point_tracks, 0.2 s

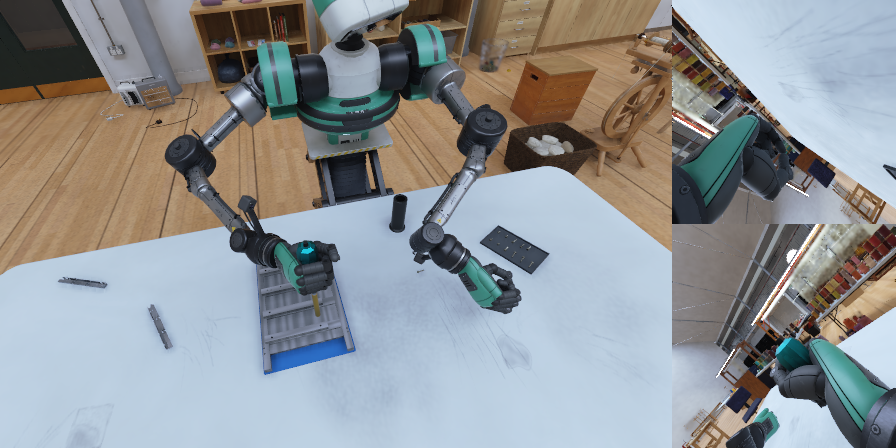R 15 62 552, 99 -11 -5, 2 56 -83, 0, tips 36 64 103, 20 36 71, 5 34 72, -9 30 69, -20 28 68. L 380 136 661, 99 1 15, -4 -95 32, 0, tips 18 -39 105, 19 -55 106, 6 -43 70, -10 -41 63, -21 -39 57. Base. Camera 694, -5 -70 -71
0: (276.2, 265.6, 0.558)
1: (343.6, 254.8, 0.561)
2: (344.1, 262.3, 0.544)
3: (0.036, 0.064, 0.103)
4: (0.020, 0.036, 0.071)
5: (0.005, 0.034, 0.072)
6: (-0.009, 0.030, 0.069)
7: (-0.020, 0.028, 0.068)
10: (463.5, 288.9, 0.643)
11: (515.6, 283.1, 0.664)
12: (517.7, 292.7, 0.658)
13: (0.018, -0.039, 0.105)
14: (0.019, -0.055, 0.106)
15: (0.006, -0.043, 0.070)
16: (-0.010, -0.041, 0.063)
17: (-0.021, -0.039, 0.057)
base: (0.000, 0.000, 0.000)

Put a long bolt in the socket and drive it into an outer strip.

0: (278.5, 271.8, 0.572)
1: (344.3, 261.4, 0.575)
2: (344.8, 268.9, 0.558)
3: (0.034, 0.074, 0.096)
4: (0.020, 0.045, 0.051)
5: (0.005, 0.043, 0.051)
6: (-0.010, 0.039, 0.046)
7: (-0.022, 0.039, 0.045)
10: (466.0, 290.4, 0.642)
11: (518.2, 284.7, 0.663)
12: (520.4, 294.4, 0.657)
13: (0.017, -0.036, 0.106)
14: (0.018, -0.057, 0.108)
15: (0.006, -0.045, 0.073)
16: (-0.010, -0.041, 0.065)
17: (-0.021, -0.039, 0.058)
